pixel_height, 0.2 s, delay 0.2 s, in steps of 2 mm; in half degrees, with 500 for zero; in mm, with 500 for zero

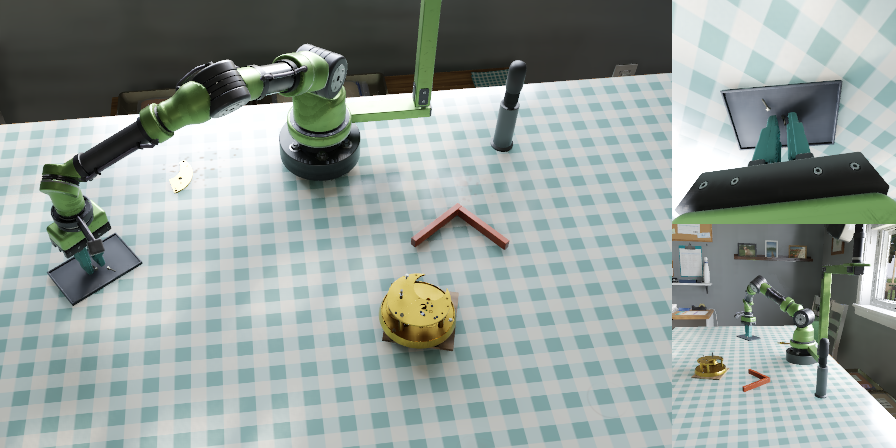R -458 1193 924, 0 100 0, -69 0 -73, 15. Camera 1974, 0 76 65, 100 0 0

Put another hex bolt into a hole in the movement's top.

R088253403500500500497
